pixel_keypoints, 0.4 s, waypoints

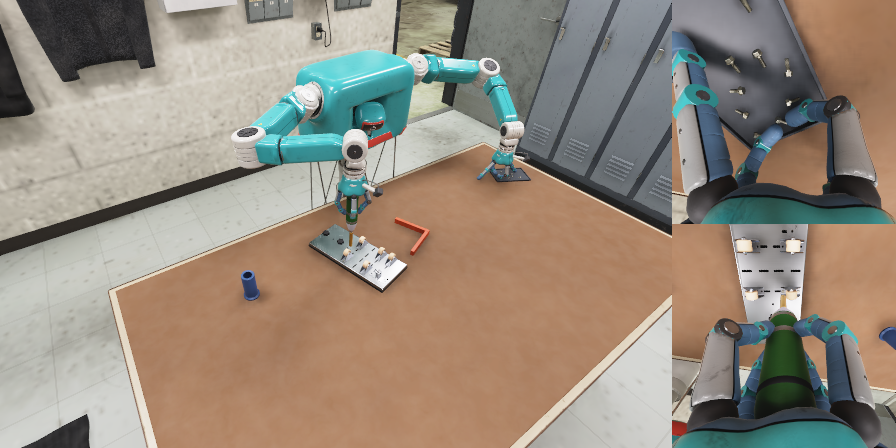R 47 -39 1118, -2 78 63, -100 3 -6, 27, tips 0 -21 121, 22 0 122, 0 19 123, -19 0 122. L 695 -207 1625, 0 77 64, 33 61 -72, 9, tips 0 11 111, 92 0 112, 0 -11 111, -95 0 110. Base. Camera 895, 0 -76 -65

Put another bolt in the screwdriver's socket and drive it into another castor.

R516423494520476494510476495t500530479i457497460m500458464r541497464 L667392502660430505657427499t500496501i504500497m500505500r498500499 B500500500
